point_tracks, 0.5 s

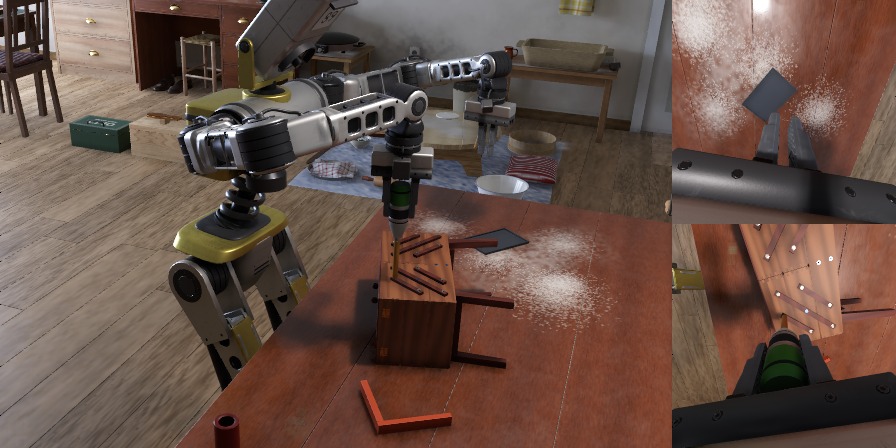R 119 -26 1486, -3 91 40, 99 7 -9, 37. L 364 -180 1914, -3 91 41, -87 -23 45, 12. Base. Camera 885, 2 -91 -41
0: (402.1, 148.5, 1.438)
1: (383.2, 208.1, 1.489)
2: (413.2, 210.1, 1.484)
10: (490.0, 100.9, 1.864)
11: (478.5, 147.8, 1.921)
12: (490.9, 150.2, 1.907)
base: (0.000, 0.000, 0.000)

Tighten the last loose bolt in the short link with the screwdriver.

0: (402.1, 151.4, 1.439)
1: (393.0, 211.3, 1.489)
2: (403.6, 212.0, 1.488)
10: (490.1, 101.1, 1.864)
11: (478.6, 148.0, 1.921)
12: (491.0, 150.4, 1.907)
